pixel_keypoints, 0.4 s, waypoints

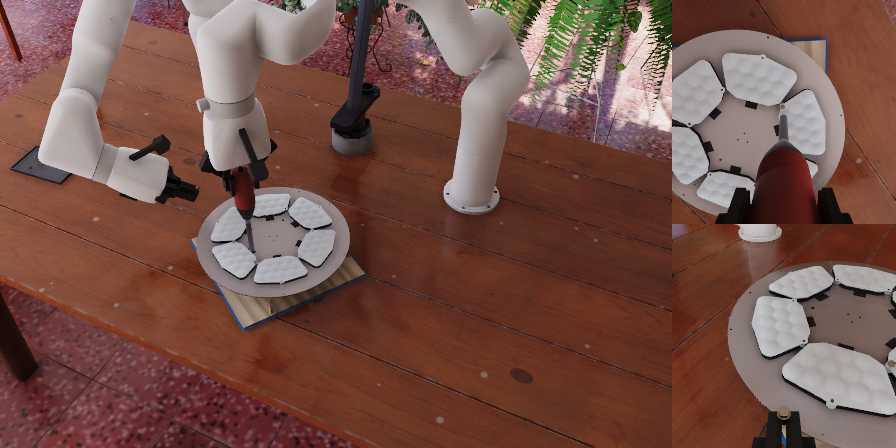R -308 -68 1347, 87 30 38, 6 70 -71, 2. L -163 -80 1132, 0 71 71, -89 33 -32, 36. Camera 1015, 0 -71 -70

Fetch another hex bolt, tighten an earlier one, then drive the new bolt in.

R292420500350445498349453502 L379316524382402530393401515
